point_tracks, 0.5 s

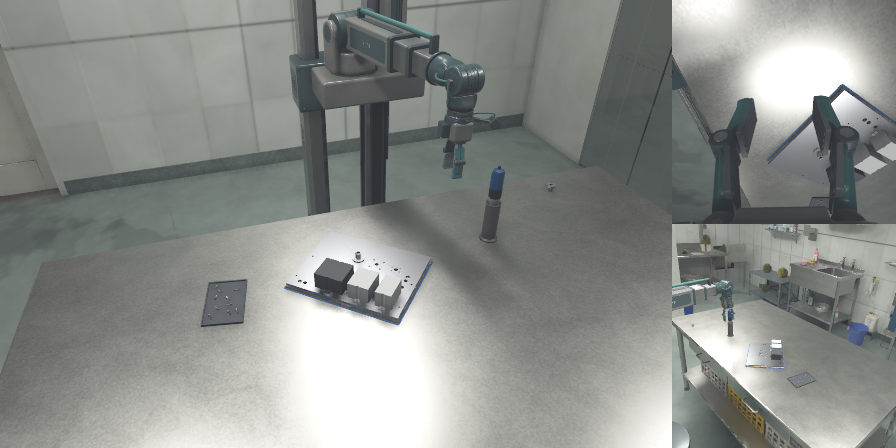R 300 -144 1309, 0 85 53, 18 52 -83, 50. Base. Camera 831, -4 -82 -57
0: (457.4, 122.9, 1.245)
1: (446.5, 161.5, 1.338)
2: (456.5, 173.2, 1.279)
base: (0.000, 0.000, 0.000)

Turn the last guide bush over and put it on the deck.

0: (486.1, 116.7, 1.310)
1: (480.3, 152.3, 1.406)
2: (497.2, 161.3, 1.352)
